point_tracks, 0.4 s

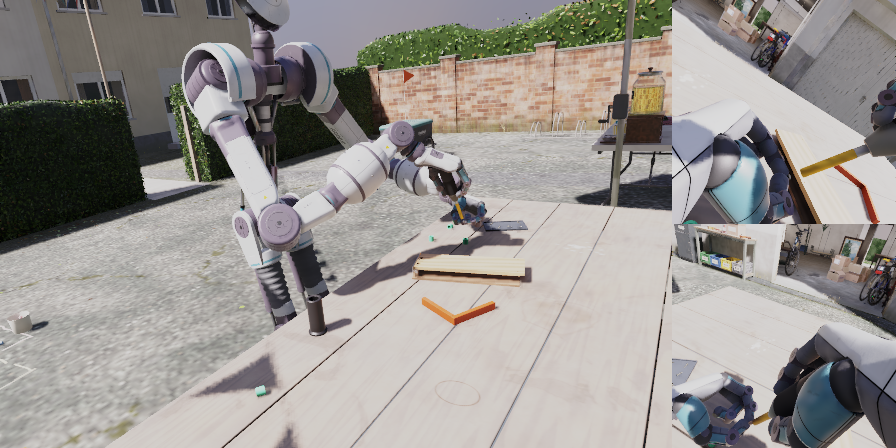R 365 -106 1394, 34 76 55, 86 -2 -50, 25, tips 21 35 153, 33 80 154, 8 82 153. L 425 2 1463, -44 65 -62, -85 -8 51, 0, tips 23 -51 133, 28 -65 136, 9 -54 85. Base. Camera 1352, -11 -95 -31
0: (443.0, 157.4, 1.328)
1: (443.6, 189.9, 1.406)
2: (457.9, 189.1, 1.383)
3: (0.021, 0.035, 0.153)
4: (0.033, 0.080, 0.154)
5: (0.008, 0.082, 0.153)
10: (472.1, 201.5, 1.538)
11: (460.3, 223.5, 1.469)
12: (466.3, 224.0, 1.458)
13: (0.023, -0.051, 0.133)
14: (0.028, -0.065, 0.136)
15: (0.009, -0.054, 0.085)
base: (0.000, 0.000, 0.000)

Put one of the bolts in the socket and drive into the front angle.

0: (442.9, 156.9, 1.328)
1: (445.8, 189.4, 1.401)
2: (455.4, 188.8, 1.386)
3: (0.023, 0.062, 0.144)
4: (0.031, 0.069, 0.150)
5: (0.008, 0.070, 0.149)
10: (472.6, 202.8, 1.541)
11: (460.8, 224.9, 1.471)
12: (466.9, 225.4, 1.461)
13: (0.024, -0.053, 0.132)
14: (0.028, -0.063, 0.135)
15: (0.009, -0.055, 0.086)
